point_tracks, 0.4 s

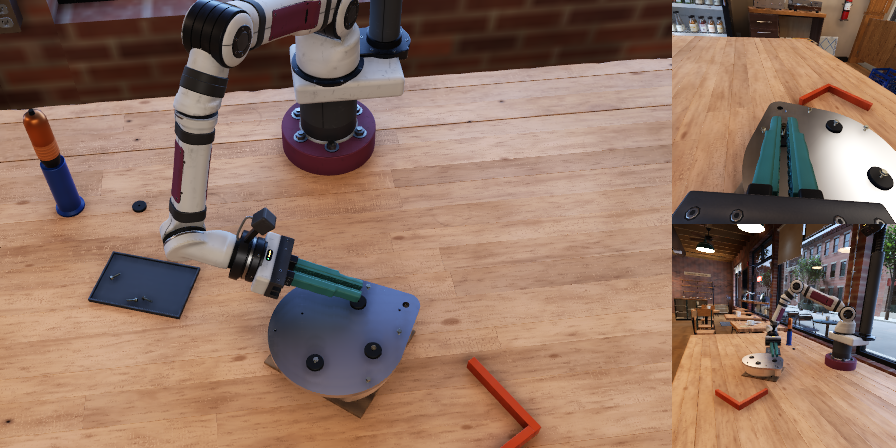R 23 92 1045, 94 30 15, -15 77 -62, 6. Camera 954, 0 -64 -77
0: (270.2, 263.5, 1.027)
1: (352.7, 280.9, 1.053)
2: (350.2, 296.3, 1.037)

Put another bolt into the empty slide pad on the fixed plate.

0: (269.9, 265.0, 1.030)
1: (352.2, 282.2, 1.056)
2: (349.6, 297.9, 1.039)
